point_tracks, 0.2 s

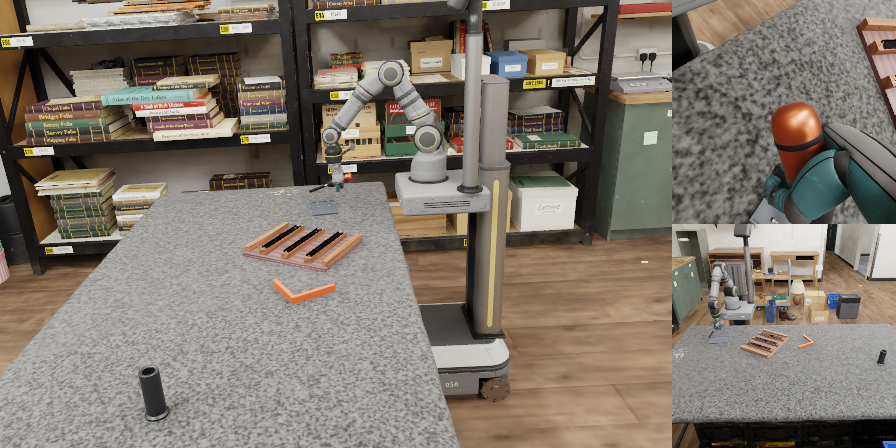R 17 -139 2211, 7 57 82, 7 82 -57, 0, tips 12 27 101, 17 34 102, 4 36 101. Base. Camera 743, -6 -93 -36
0: (337.1, 167.4, 2.112)
1: (339.1, 185.3, 2.216)
2: (339.5, 189.4, 2.205)
3: (0.012, 0.027, 0.101)
4: (0.017, 0.034, 0.102)
5: (0.004, 0.036, 0.101)
base: (0.000, 0.000, 0.000)

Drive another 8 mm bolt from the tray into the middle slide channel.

0: (344.9, 166.7, 2.112)
1: (342.2, 185.1, 2.215)
2: (343.5, 189.0, 2.205)
3: (0.014, 0.037, 0.098)
4: (0.015, 0.021, 0.095)
